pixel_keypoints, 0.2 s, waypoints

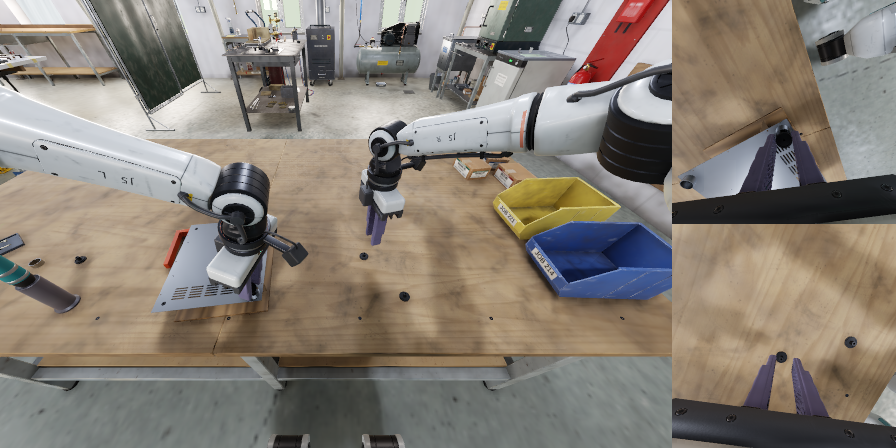R 99 31 593, 0 71 71, 26 68 -68, 26. L -178 130 464, -24 64 73, -25 68 -68, 26. Base. Head 0 45. Camera 532, 0 -71 -71

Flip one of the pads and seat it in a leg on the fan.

L411547505409606509419581499
